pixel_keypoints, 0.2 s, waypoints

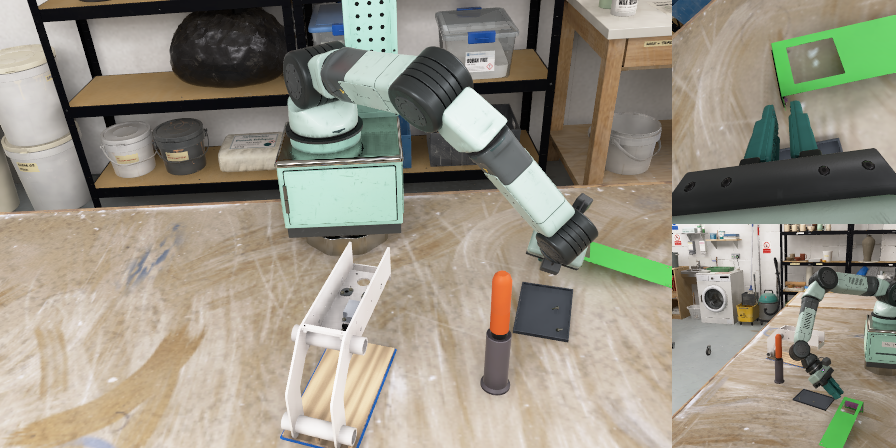R 418 62 1261, 20 20 96, 92 31 -25, 17. Camera 1579, -8 -84 -54

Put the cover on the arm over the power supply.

R722518497702533497724544496
